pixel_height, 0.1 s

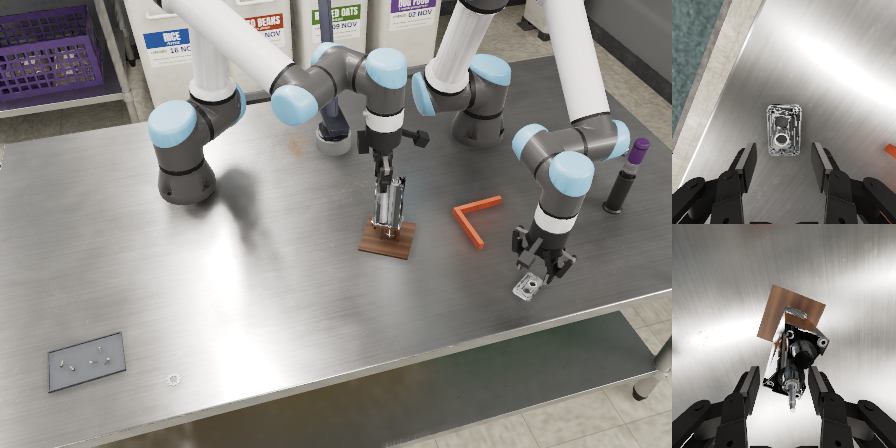R 95 852 971, 1 100 2, 9 2 -100, 48. L 427 976 808, 0 100 0, -73 0 68, 54. Camera 1043, 0 72 70, 100 1 0

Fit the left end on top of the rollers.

R380176190 L534268065
